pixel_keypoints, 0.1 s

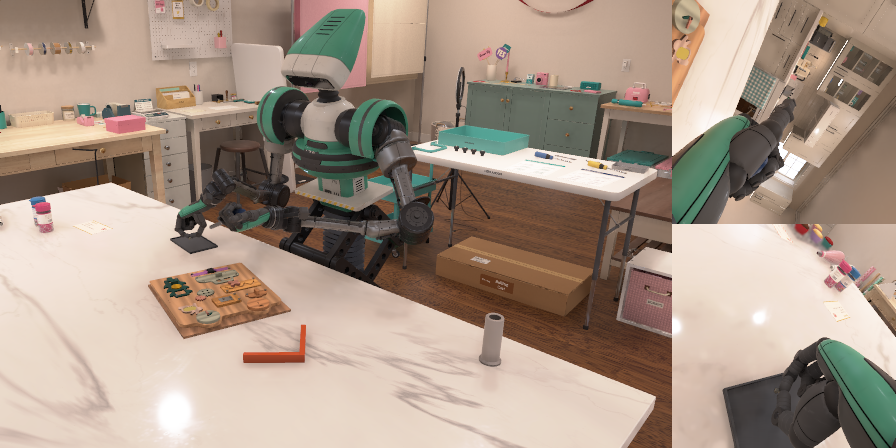R -463 47 1888, -7 94 34, -99 -10 8, 0, tips 18 39 106, 20 52 108, 7 44 65, -10 42 58, -21 41 53. L -283 -65 1476, -65 -66 -38, 47 -74 48, 0, tips 65 -95 80, 22 -37 72, 5 -36 73, -11 -29 65, -28 -39 71. Base. Camera 713, 2 -94 -34

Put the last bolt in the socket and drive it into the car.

R354466498357521495351521495t500503499i500497498m500500500r500500500l500500500 L420506500388455500384464500t500499500i500499494m500499494r500498496l500499497
